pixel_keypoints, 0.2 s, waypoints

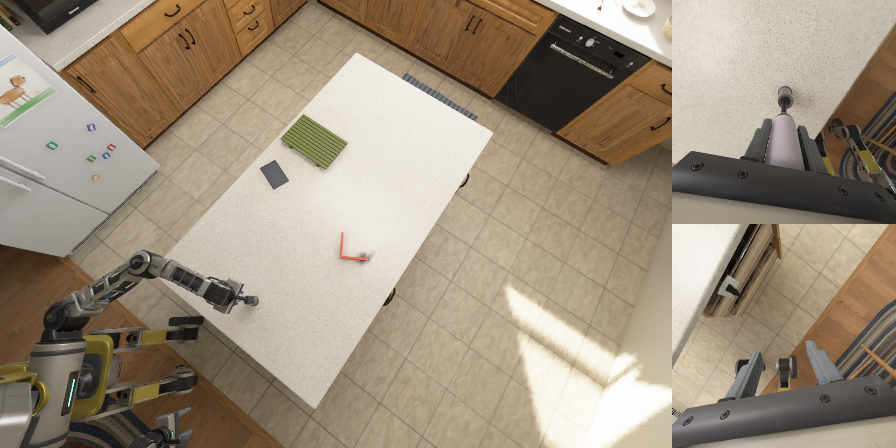R -532 706 1000, 14 26 96, 21 94 -28, 60. L -375 279 1066, -3 30 95, -39 87 -29, 34. Base. Camera 1364, 4 -30 -95

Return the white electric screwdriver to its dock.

R327816500351774500352811500 L398609571404619566409604562 B500500500
